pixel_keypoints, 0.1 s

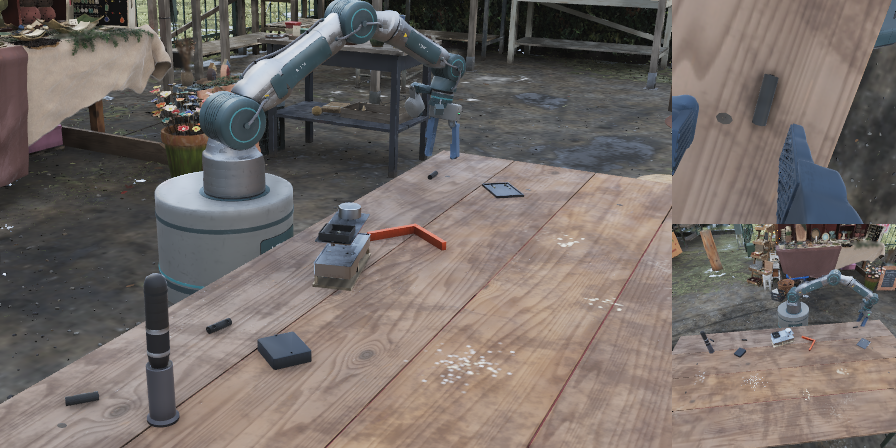R 275 -208 2417, -17 96 24, -89 -25 39, 62. Base. Camera 703, 1 -94 -34

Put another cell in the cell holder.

R601331501605396498581387503
